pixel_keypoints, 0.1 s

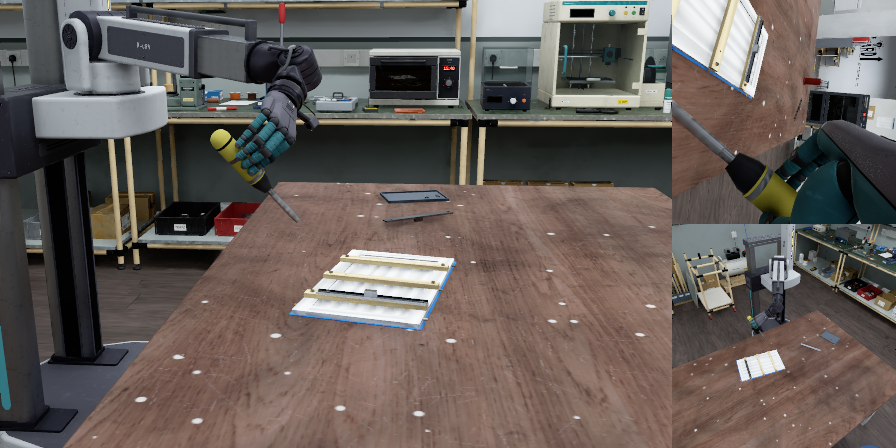R -147 -101 1242, -69 71 -11, 43 28 -86, 28, tips 15 22 122, 21 65 123, 4 65 123, -12 65 120, -27 61 108. Base. Camera 1165, 0 -97 -26

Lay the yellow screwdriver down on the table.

R468335513422411503430417515t500528491i499487497m501492497r500496499l500499500
